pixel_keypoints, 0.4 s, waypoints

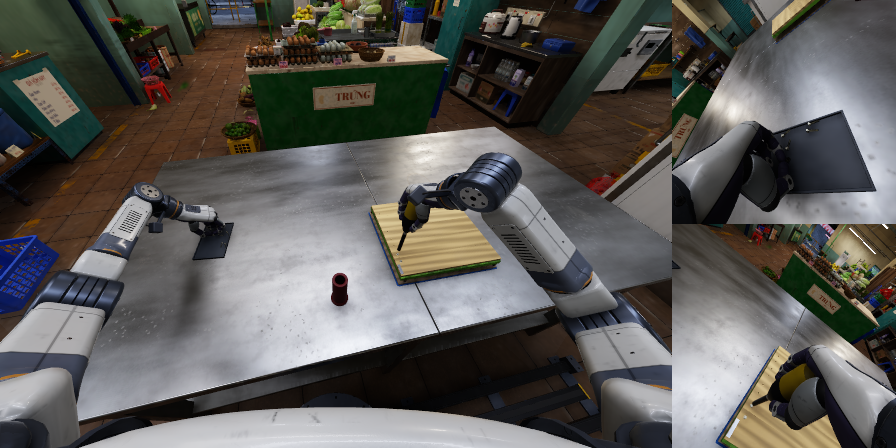R 182 -8 558, -6 67 74, -25 -73 63, 27, tips 15 24 124, 24 65 125, 6 67 125, -10 43 56, -22 42 51. L -422 37 776, 1 67 74, -89 34 -29, 0, tips 18 -40 105, 19 -54 106, 7 -45 64, -10 -42 58, -22 -41 52. Base. Head 0 48. Camera 599, 0 -67 -74

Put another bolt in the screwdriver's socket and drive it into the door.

R589435499574500508568487491t502529490i498486495m500487494r500500500l501499501 L362478498375516498381513498t500498499i500502500m500500500r500500500l501500501 B500500500
